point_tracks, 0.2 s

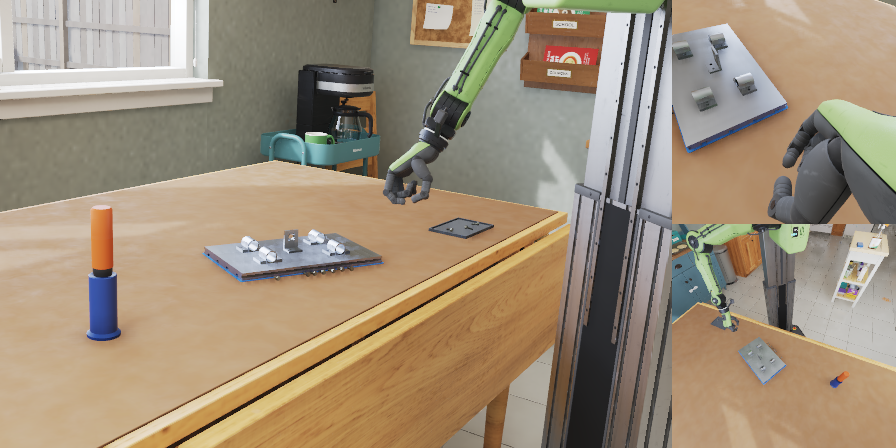R 155 -39 1691, 7 98 -19, -92 13 36, 4, tips 17 33 107, 18 60 108, 6 44 74, -10 40 66. Base. Camera 466, 5 -97 -25
0: (403.5, 150.0, 1.715)
1: (413.7, 203.8, 1.687)
2: (402.8, 205.5, 1.696)
3: (0.017, 0.033, 0.107)
4: (0.018, 0.060, 0.108)
5: (0.006, 0.044, 0.074)
6: (-0.010, 0.040, 0.066)
base: (0.000, 0.000, 0.000)

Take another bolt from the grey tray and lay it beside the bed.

0: (398.5, 148.0, 1.703)
1: (408.8, 202.4, 1.677)
2: (397.7, 203.9, 1.685)
5: (0.006, 0.044, 0.075)
base: (0.000, 0.000, -0.064)
